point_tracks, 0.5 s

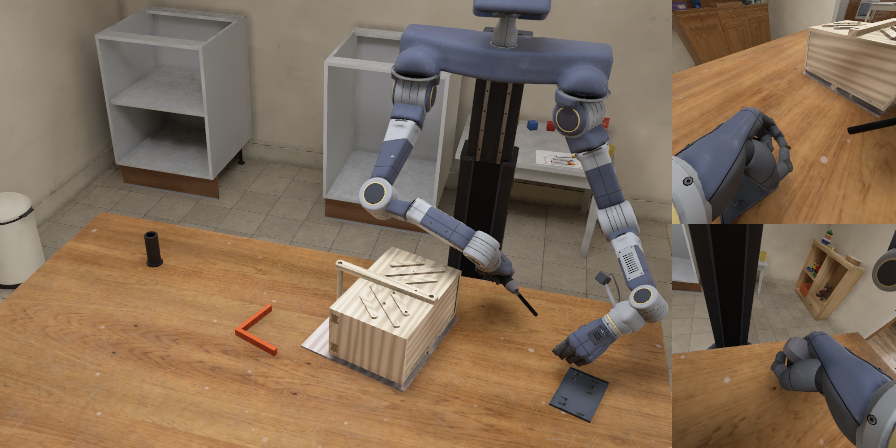R 397 149 1916, -16 66 73, 81 -33 48, 0, tips 35 64 103, 20 38 68, 5 36 68, -9 33 63, -22 31 61. L 533 304 1723, -39 47 79, 75 -33 57, 0, tips 17 -39 106, 19 -51 108, 7 -44 64, -10 -42 58, -21 -41 52. Base. Camera 1230, 2 -85 -53
0: (498.0, 250.3, 1.829)
1: (480.7, 280.2, 1.911)
2: (486.1, 277.4, 1.921)
3: (0.035, 0.064, 0.103)
4: (0.020, 0.038, 0.068)
5: (0.005, 0.036, 0.068)
6: (-0.009, 0.033, 0.063)
7: (-0.022, 0.031, 0.061)
10: (590.4, 332.0, 1.628)
11: (559.2, 347.7, 1.729)
12: (554.4, 351.3, 1.717)
13: (0.017, -0.039, 0.106)
14: (0.019, -0.051, 0.108)
15: (0.007, -0.044, 0.064)
16: (-0.010, -0.042, 0.058)
17: (-0.021, -0.041, 0.052)
base: (0.000, 0.000, 0.000)

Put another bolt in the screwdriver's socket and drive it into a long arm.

0: (505.2, 264.9, 1.817)
1: (487.9, 294.8, 1.899)
2: (493.2, 292.0, 1.909)
3: (0.034, 0.064, 0.102)
4: (0.021, 0.045, 0.059)
5: (0.005, 0.044, 0.060)
6: (-0.010, 0.043, 0.053)
7: (-0.022, 0.042, 0.046)
10: (579.1, 330.0, 1.639)
11: (551.5, 340.1, 1.748)
12: (545.4, 342.7, 1.740)
13: (0.018, -0.043, 0.104)
14: (0.019, -0.048, 0.106)
16: (-0.010, -0.042, 0.057)
